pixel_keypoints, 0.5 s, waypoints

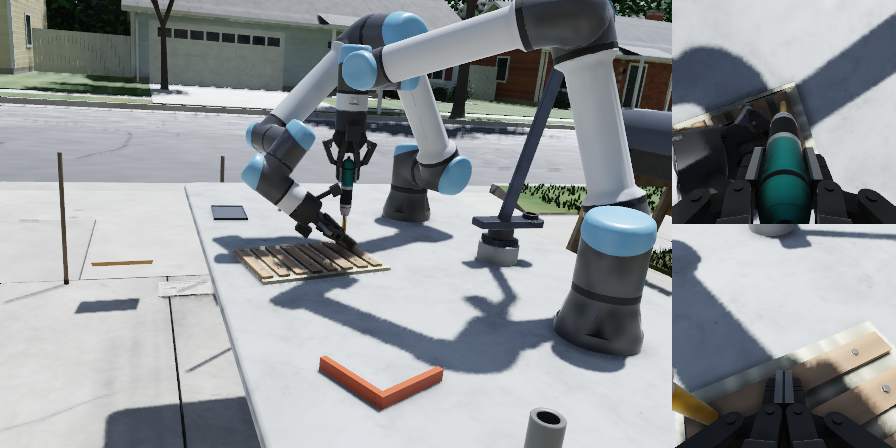R 26 39 1400, 78 59 20, 5 27 -96, 0. L 29 -127 1410, -6 96 27, 99 2 15, 30. Camera 443, 7 -96 -26

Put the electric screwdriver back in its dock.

R472482501509524504510528499 L516337496517411495508410498
